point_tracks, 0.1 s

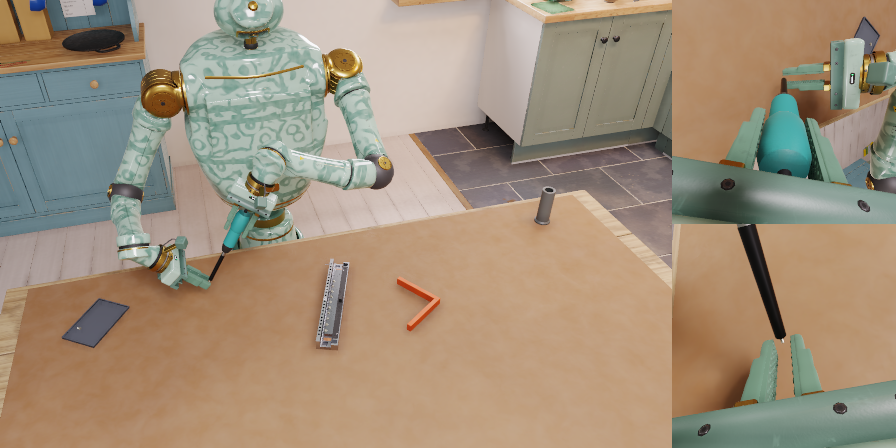R -342 149 1558, 69 45 57, 26 57 -78, 15. L -247 11 1489, -47 78 41, -88 -44 -18, 37. Base. Camera 1108, -1 -80 -60
0: (164.3, 261.2, 1.489)
1: (202.8, 276.2, 1.571)
2: (204.1, 284.8, 1.544)
10: (255.8, 188.7, 1.439)
11: (225.3, 222.5, 1.484)
12: (246.2, 232.5, 1.494)
base: (0.000, 0.000, 0.000)

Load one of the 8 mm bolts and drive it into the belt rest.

0: (164.4, 261.0, 1.489)
1: (203.0, 276.5, 1.569)
2: (204.1, 284.2, 1.545)
10: (255.9, 188.3, 1.439)
11: (227.1, 223.0, 1.484)
12: (244.4, 231.3, 1.492)
